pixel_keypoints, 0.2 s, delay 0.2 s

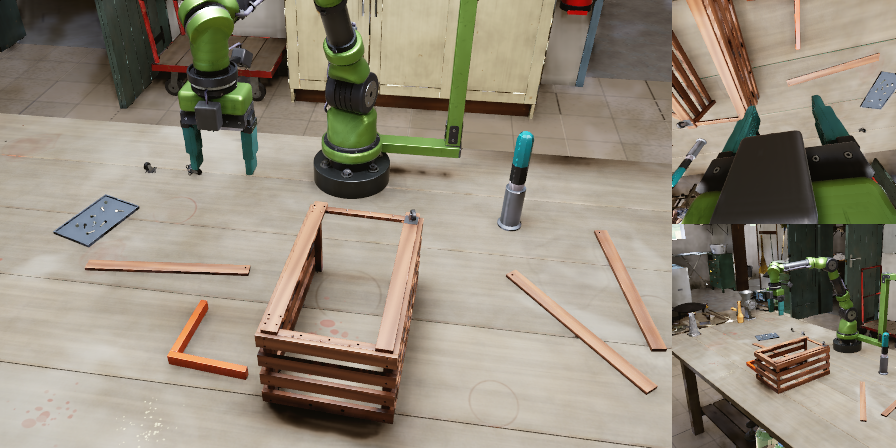R -171 -95 981, 0 79 61, -99 -10 13, 75. Camera 805, -1 -79 -61

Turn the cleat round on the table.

R422339477447450480409444477
